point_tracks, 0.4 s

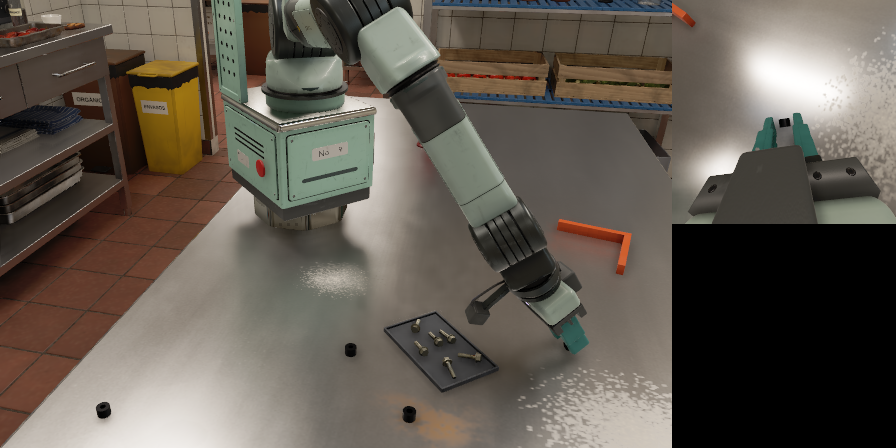R 330 157 849, 54 65 53, 31 43 -85, 26. Camera 1318, 0 -89 -46
0: (536.7, 283.4, 0.785)
1: (557.4, 324.4, 0.869)
2: (578.3, 343.6, 0.829)

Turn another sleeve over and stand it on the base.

0: (536.0, 285.4, 0.787)
1: (556.9, 325.8, 0.870)
2: (577.7, 345.1, 0.831)
